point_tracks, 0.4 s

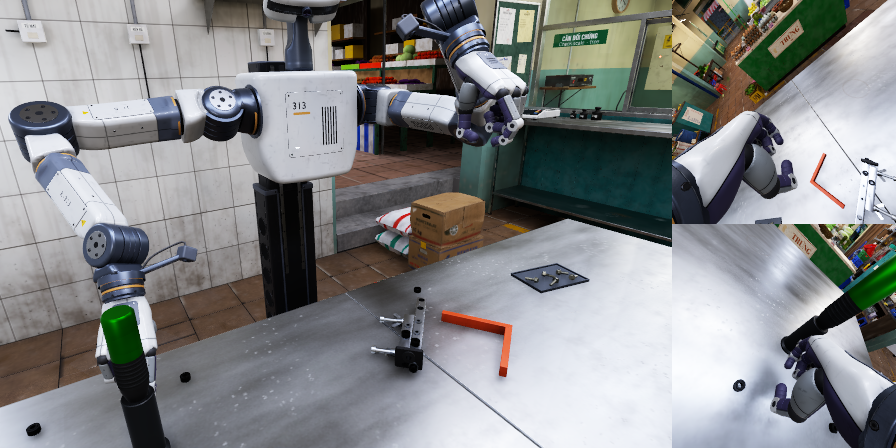R -286 248 617, 2 94 35, 42 31 -85, 14, tips 17 26 106, 17 67 108, 6 43 74, -10 40 66, -22 39 59. L 223 -116 601, 3 94 34, -51 -28 81, 14, tips 17 -26 107, 17 -68 108, 6 -43 74, -10 -40 66, -21 -39 60. Camera 474, -2 -94 -35
0: (134.9, 317.0, 0.576)
1: (149.8, 376.5, 0.632)
2: (150.3, 390.7, 0.603)
3: (0.017, 0.026, 0.106)
4: (0.017, 0.067, 0.108)
5: (0.006, 0.043, 0.074)
6: (-0.010, 0.040, 0.066)
7: (-0.022, 0.039, 0.059)
10: (492.1, 60.0, 0.560)
11: (474.3, 144.5, 0.615)
12: (493.0, 147.4, 0.587)
13: (0.017, -0.026, 0.107)
14: (0.017, -0.068, 0.108)
15: (0.006, -0.043, 0.074)
16: (-0.010, -0.040, 0.066)
17: (-0.021, -0.039, 0.060)

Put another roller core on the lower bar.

0: (155.0, 309.1, 0.603)
1: (167.5, 366.8, 0.659)
2: (168.8, 380.0, 0.630)
